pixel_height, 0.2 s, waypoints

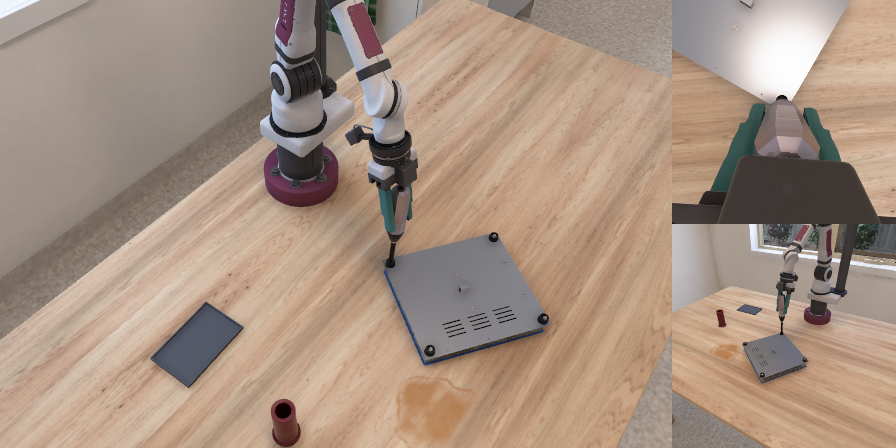R 121 809 675, 16 97 -18, -75 0 -67, 33. Camera 986, 1 77 63, 100 -1 0

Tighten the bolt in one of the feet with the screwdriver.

R397219175500500500467
